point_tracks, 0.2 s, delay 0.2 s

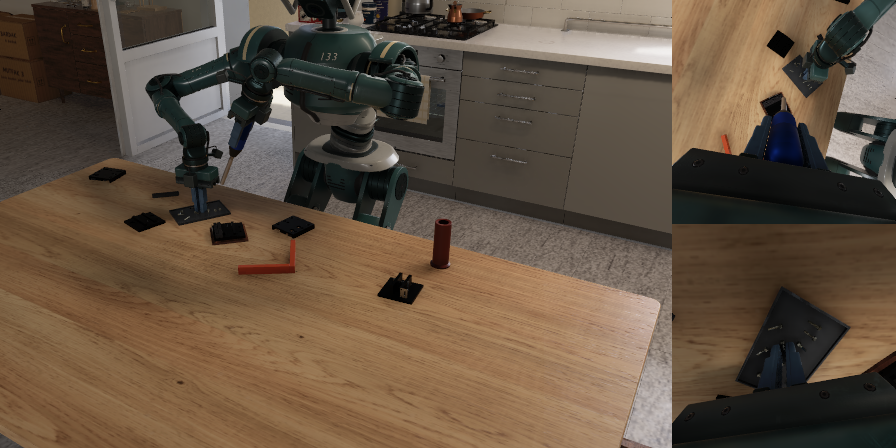R -378 -47 1829, 1 89 45, 94 15 -31, 7. L -231 -203 1554, -38 68 63, 42 -48 77, 35. Base. Camera 1551, 0 -89 -45
0: (195.3, 166.1, 1.775)
1: (195.4, 205.4, 1.833)
2: (204.0, 206.8, 1.825)
10: (253.3, 97.0, 1.479)
11: (244.0, 133.0, 1.575)
12: (231.5, 141.7, 1.533)
base: (0.000, 0.000, 0.000)

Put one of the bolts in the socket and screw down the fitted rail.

0: (195.4, 166.1, 1.775)
1: (196.5, 205.6, 1.832)
2: (202.9, 206.6, 1.826)
10: (253.4, 96.6, 1.478)
11: (240.1, 135.3, 1.561)
12: (235.6, 138.5, 1.546)
